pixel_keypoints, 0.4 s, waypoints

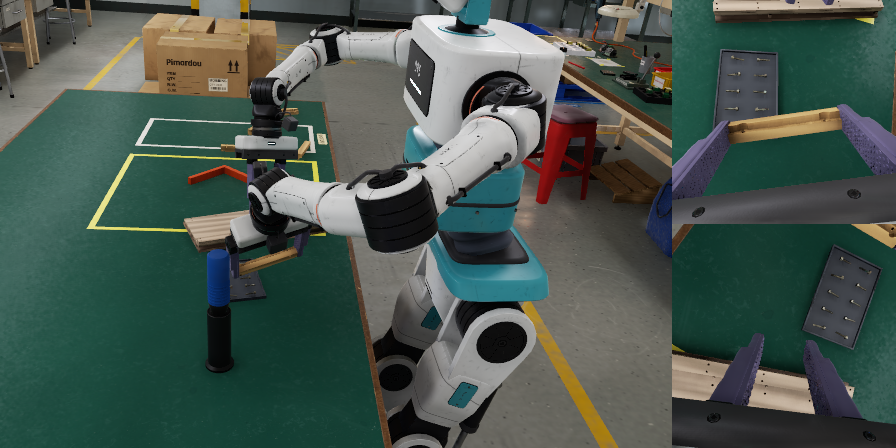R -153 -24 1389, -3 99 15, -85 5 -53, 46. L -133 69 1230, -13 46 88, 91 -30 29, 119. Base. Camera 724, 7 -89 -46

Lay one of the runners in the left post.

R428399496444482484411482496 L422498525453525520388534536
